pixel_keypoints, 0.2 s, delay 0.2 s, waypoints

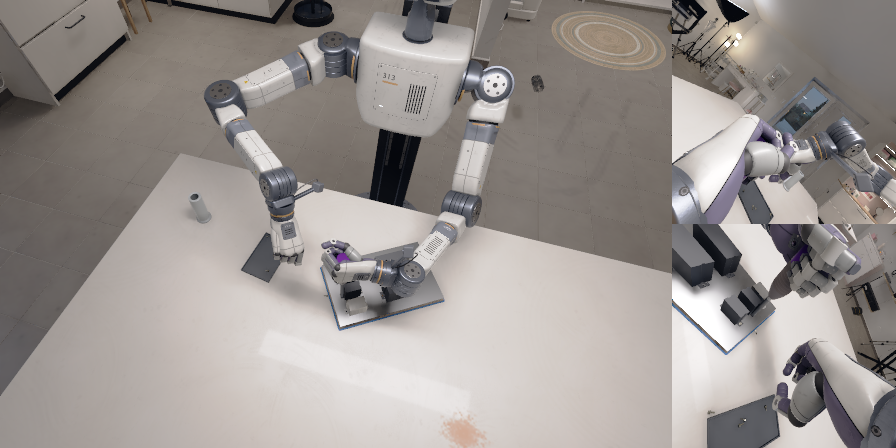R -127 78 1027, -23 45 86, 39 86 -34, 4, tips 18 33 106, 18 61 108, 6 43 74, -10 40 66, -21 39 59. L -29 46 923, -68 -63 36, 71 -44 56, 0, tips 37 -66 101, 20 -36 71, 6 -34 71, -9 -29 69, -21 -28 69. Base. Camera 1784, 2 -56 -83

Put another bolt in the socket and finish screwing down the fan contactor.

R460513501452538499454545501t500500501i500501500m500500500r500500500l500500499 L522577502491524501485530501t497494497i501492485m499492483r498488477l499488476 B500499500
